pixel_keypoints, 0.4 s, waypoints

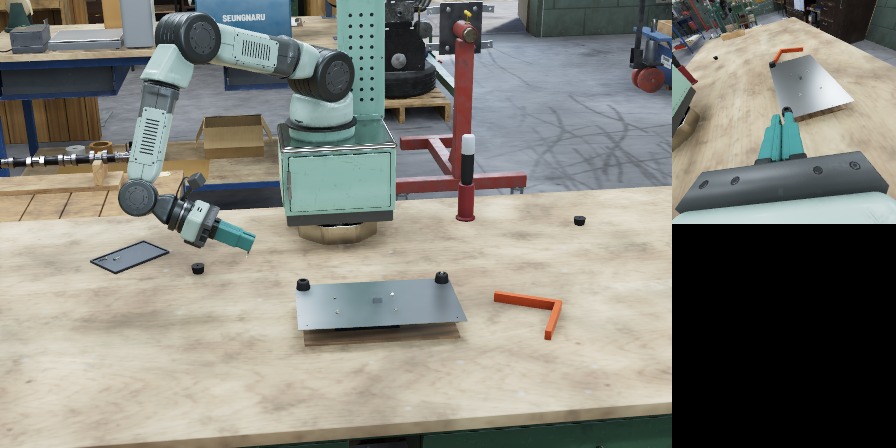R -173 34 1773, 92 37 10, -6 38 -92, 5. Camera 838, -2 -93 -38

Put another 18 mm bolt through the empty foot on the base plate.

R392531516451534518452540518
